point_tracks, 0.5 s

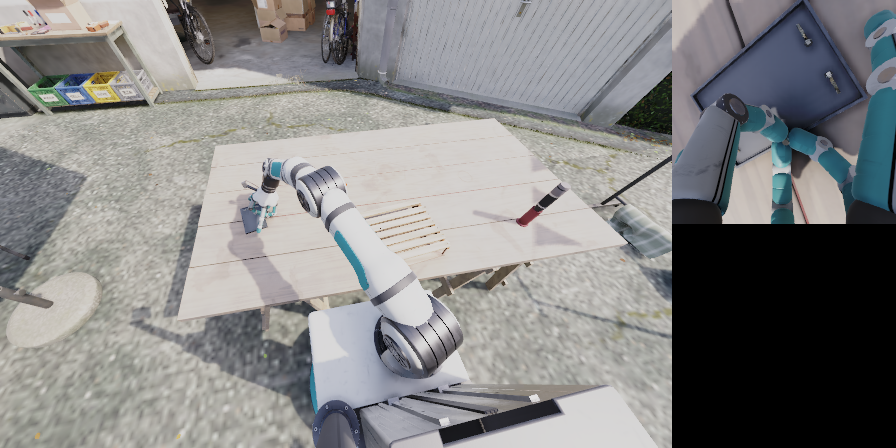R -336 -44 1011, -40 66 63, 83 -3 56, 4, tips 0 -9 131, 96 -31 141, 8 7 133, -7 6 132, -97 -32 141. Base. Head -11 55. Camera 1573, 0 -58 -82
0: (265.9, 193.4, 0.935)
1: (257.8, 213.2, 1.004)
2: (263.1, 213.2, 1.017)
3: (0.000, -0.009, 0.131)
4: (0.096, -0.031, 0.141)
5: (0.008, 0.007, 0.133)
6: (-0.007, 0.006, 0.132)
7: (-0.097, -0.032, 0.141)
base: (0.000, 0.000, 0.000)
head: (-0.185, 0.954)

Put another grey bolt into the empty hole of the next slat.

0: (260.2, 194.5, 0.928)
1: (259.8, 214.2, 1.014)
2: (264.5, 213.3, 1.022)
3: (0.000, -0.007, 0.131)
4: (0.097, -0.032, 0.141)
5: (0.004, 0.006, 0.131)
6: (-0.004, 0.006, 0.131)
7: (-0.098, -0.032, 0.141)
